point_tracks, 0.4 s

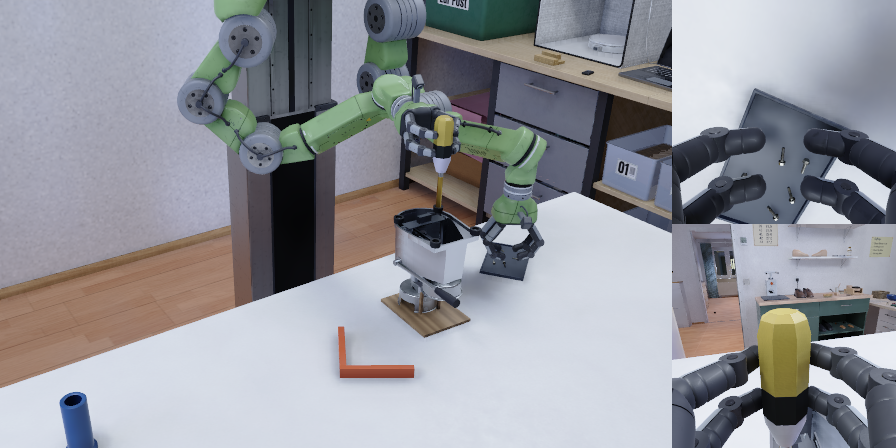R 204 -157 1421, 35 48 -80, -94 14 -32, 26, tips 18 -20 145, 18 22 146, -18 21 146, -18 -21 145. L 381 71 1644, -2 89 45, -100 0 -5, 24, tips 18 20 131, 18 -20 130, -18 -20 130, -18 20 130. Base. Camera 1597, 1 -89 -45
0: (414.6, 117.6, 1.518)
1: (452.5, 139.5, 1.428)
2: (430.9, 142.2, 1.414)
3: (0.018, -0.020, 0.145)
4: (0.018, 0.022, 0.146)
5: (-0.018, 0.021, 0.146)
6: (-0.018, -0.021, 0.145)
10: (514.3, 206.3, 1.590)
11: (497.6, 255.4, 1.643)
12: (517.2, 255.2, 1.646)
13: (0.018, 0.020, 0.131)
14: (0.018, -0.020, 0.130)
15: (-0.018, -0.020, 0.130)
16: (-0.018, 0.020, 0.130)
base: (0.000, 0.000, 0.000)

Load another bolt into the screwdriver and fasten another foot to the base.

0: (414.7, 115.8, 1.515)
1: (449.2, 138.6, 1.424)
2: (434.7, 140.2, 1.414)
3: (0.018, 0.011, 0.129)
4: (0.019, -0.025, 0.116)
5: (-0.017, -0.026, 0.116)
6: (-0.016, 0.024, 0.119)
10: (514.4, 206.4, 1.590)
11: (497.6, 255.5, 1.643)
12: (517.3, 255.3, 1.645)
13: (0.018, 0.019, 0.131)
15: (-0.018, -0.019, 0.130)
16: (-0.018, 0.019, 0.130)
